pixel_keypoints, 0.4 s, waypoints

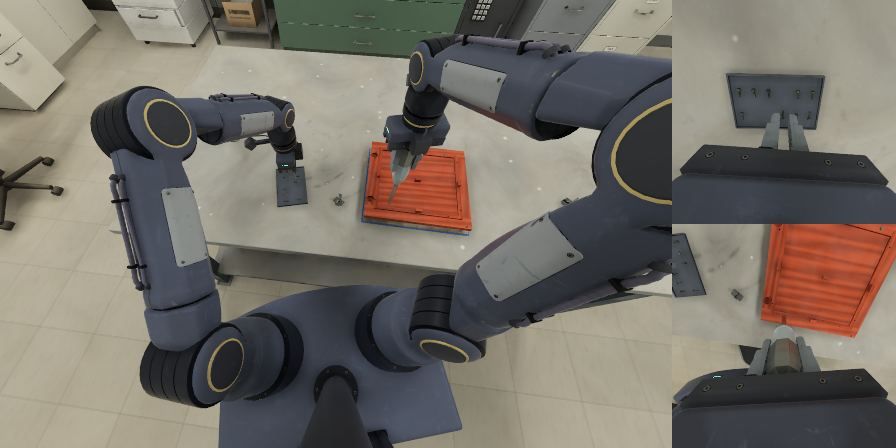R 153 -136 580, 0 46 89, 99 -12 7, 34. L -137 -158 801, 2 45 89, -7 -89 45, 12. Base. Camera 690, 0 -45 -89

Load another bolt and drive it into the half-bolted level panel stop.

R581344497561409500570407496 L449389522456421521456437516 B500500500
